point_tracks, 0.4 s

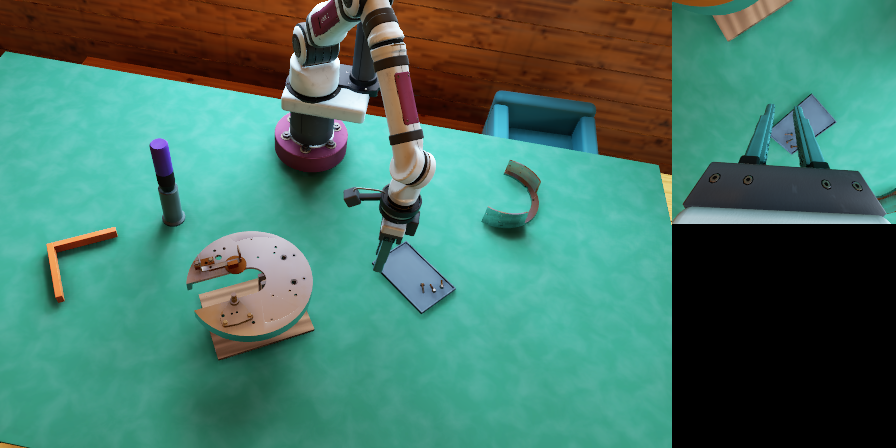R 82 63 1166, -15 63 76, 18 -74 65, 27. Camera 1042, 7 -63 -77
0: (393.7, 216.0, 1.075)
1: (377.5, 267.1, 1.151)
2: (380.8, 247.5, 1.181)

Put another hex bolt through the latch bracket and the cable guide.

0: (442.1, 229.5, 1.110)
1: (421.1, 278.7, 1.184)
2: (417.2, 258.6, 1.213)
